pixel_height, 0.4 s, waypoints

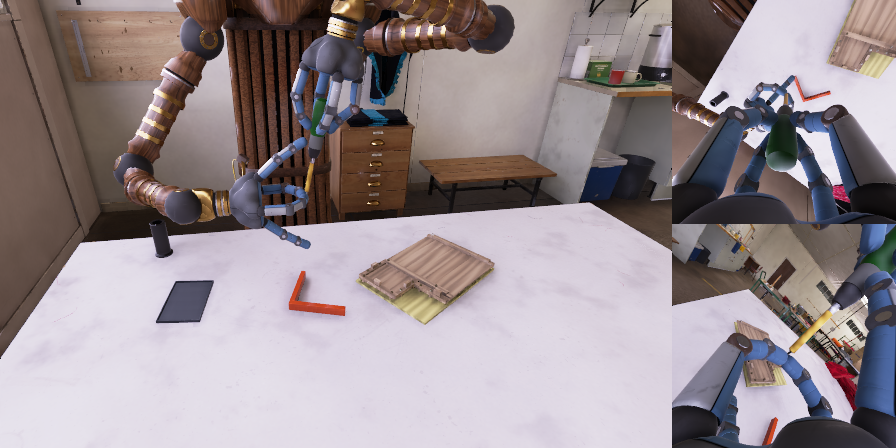R -63 406 876, 98 -1 19, 19 0 -98, 0, tips 0 -7 163, 133 0 167, 1 8 163, -133 0 168. L -33 233 881, -24 97 -3, 95 24 22, 30, tips 0 25 178, 26 0 178, 1 -24 178, -23 0 178. Base. Camera 629, 1 48 88, 100 -1 0

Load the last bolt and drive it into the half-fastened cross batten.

R306195224500500500500t500503497i500500500m499498499r501500501 L319122398500500500485t504473483i457502469m499539473r528501482 B500500500
